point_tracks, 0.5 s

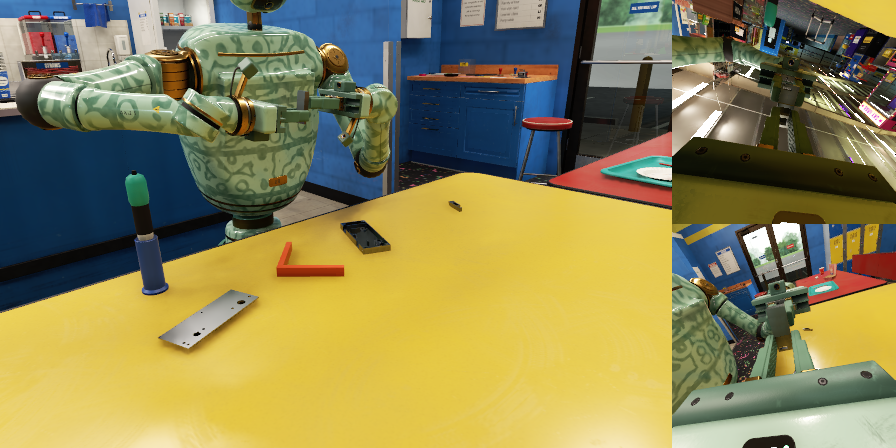R -75 -213 911, 71 -17 68, 70 30 -65, 22. L -52 -240 922, -71 16 -68, 70 29 -65, 13. Base. Camera 411, -3 -94 -35
0: (245.1, 114.4, 0.829)
1: (290.1, 112.4, 0.925)
2: (303.8, 115.4, 0.898)
10: (350.4, 102.3, 1.004)
11: (314.3, 102.6, 0.912)
12: (303.2, 100.5, 0.933)
base: (0.000, 0.000, 0.000)

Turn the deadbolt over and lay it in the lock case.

0: (245.4, 114.3, 0.829)
1: (291.9, 112.6, 0.922)
2: (302.3, 114.9, 0.901)
10: (350.6, 102.1, 1.005)
11: (317.9, 102.9, 0.905)
12: (300.3, 99.6, 0.940)
